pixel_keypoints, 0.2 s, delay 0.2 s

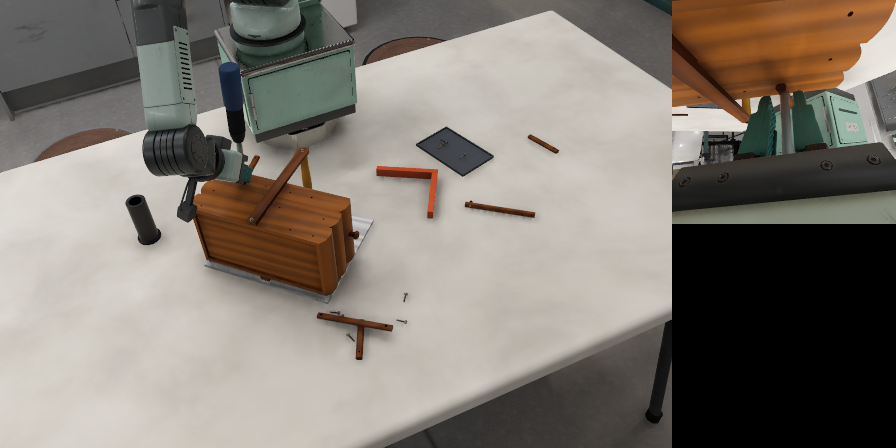R -176 -92 1153, 26 7 96, -95 -16 27, 21. Camera 920, -8 -71 -70

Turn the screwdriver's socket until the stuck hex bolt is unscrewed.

R360402508410427498392417504
